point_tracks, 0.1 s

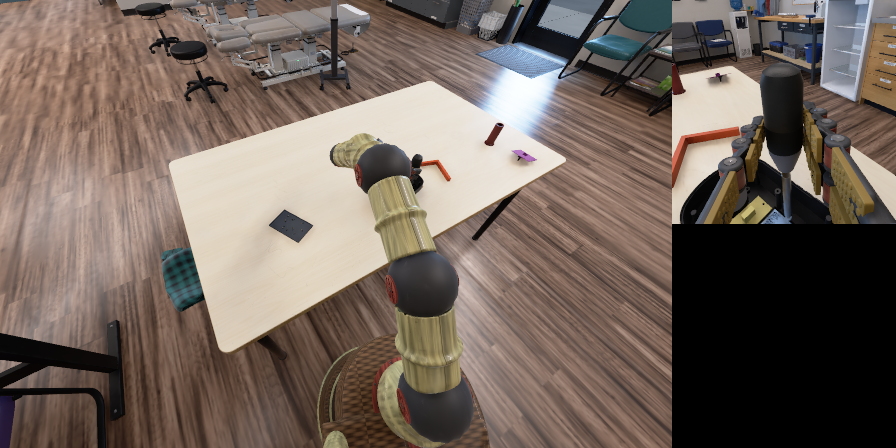R 289 -207 921, 98 14 14, -3 81 -59, 36. Base. Camera 793, 0 -59 -81
0: (381.5, 162.3, 0.904)
1: (410.8, 163.1, 0.937)
2: (413.1, 173.1, 0.904)
base: (0.000, 0.000, 0.000)

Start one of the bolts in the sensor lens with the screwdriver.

0: (381.6, 162.4, 0.903)
1: (411.7, 166.3, 0.926)
2: (412.5, 169.9, 0.914)
base: (0.000, 0.000, 0.001)
